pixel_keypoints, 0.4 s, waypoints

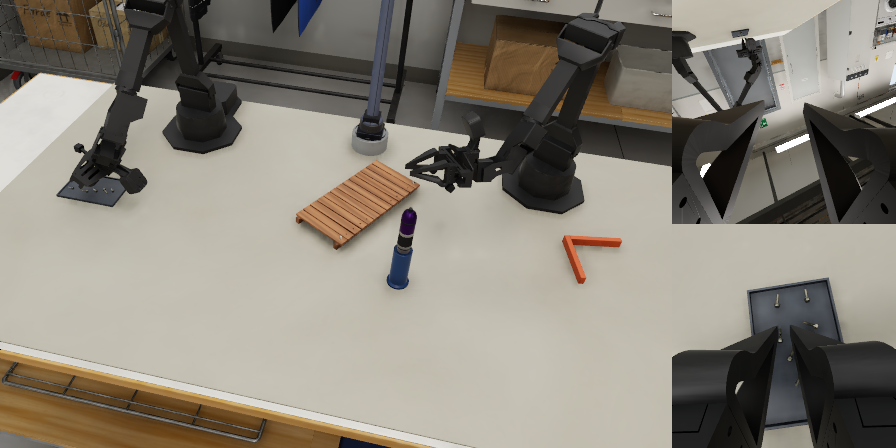R -603 -101 1312, -60 44 67, 31 -64 70, 11. L 162 -117 1140, -99 6 -13, 14 47 -87, 36. Camera 887, 4 -73 -69

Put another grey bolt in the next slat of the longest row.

R267404504246450502256435506 L630411501579422500572408500
